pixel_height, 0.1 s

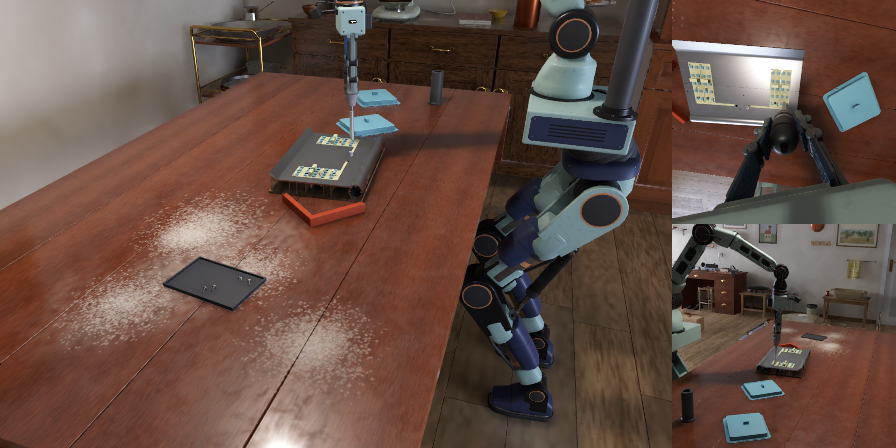R 36 367 1367, 2 100 -1, -10 2 99, 36. Base. Camera 554, 0 49 87, 100 0 0

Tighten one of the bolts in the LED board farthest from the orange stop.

R352082188501505503464
